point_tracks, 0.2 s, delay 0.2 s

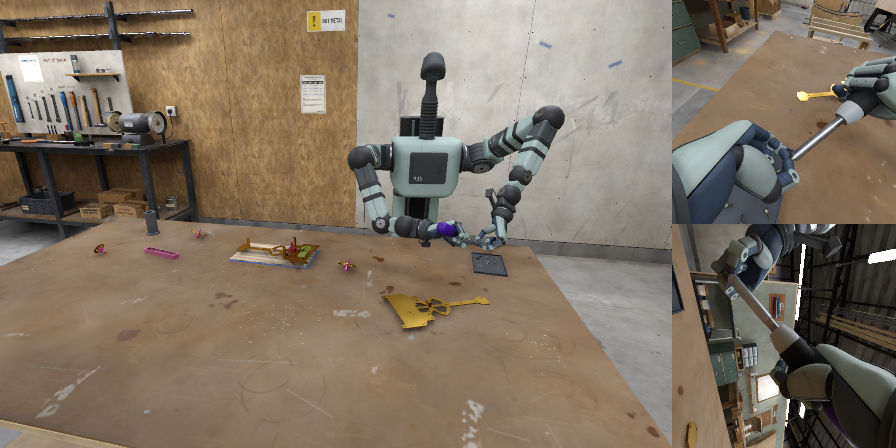R 368 66 1019, 44 68 -58, 69 -67 -27, 0, tips 30 54 86, 17 30 59, 4 30 59, -8 26 55. L 447 72 1137, -78 59 20, -32 -65 69, 0, tips 14 -32 90, 16 -43 92, 5 -38 52, -9 -36 47. Base. Camera 526, 0 -94 -34
0: (440.1, 217.8, 1.089)
1: (463.5, 249.1, 1.022)
2: (469.1, 244.4, 1.017)
3: (0.030, 0.054, 0.086)
4: (0.017, 0.030, 0.059)
5: (0.004, 0.030, 0.059)
6: (-0.008, 0.026, 0.055)
10: (511.6, 223.1, 1.113)
11: (476.0, 243.7, 1.144)
12: (479.8, 248.2, 1.131)
13: (0.014, -0.032, 0.090)
14: (0.016, -0.043, 0.092)
15: (0.005, -0.038, 0.052)
16: (-0.009, -0.036, 0.047)
base: (0.000, 0.000, 0.000)

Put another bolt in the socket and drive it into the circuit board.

0: (441.0, 217.1, 1.089)
1: (464.2, 248.3, 1.021)
2: (469.9, 243.6, 1.016)
3: (0.029, 0.055, 0.085)
4: (0.018, 0.038, 0.047)
5: (0.005, 0.036, 0.045)
6: (-0.009, 0.037, 0.044)
10: (511.5, 222.8, 1.113)
11: (475.9, 243.4, 1.144)
12: (479.6, 247.9, 1.130)
13: (0.017, -0.044, 0.084)
14: (0.019, -0.031, 0.083)
